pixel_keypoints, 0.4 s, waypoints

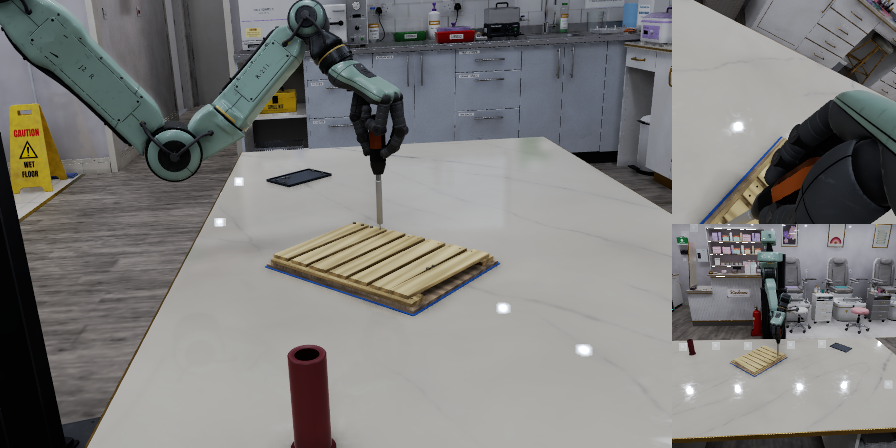R 79 -143 1246, 5 96 29, 88 10 -47, 19, tips 20 35 148, 31 71 150, 8 75 149, -13 52 68. Base. Camera 445, -5 -95 -32

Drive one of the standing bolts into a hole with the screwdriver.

R539287498536385496547385501t505540483i496481492m499481490r500500500 B500500500
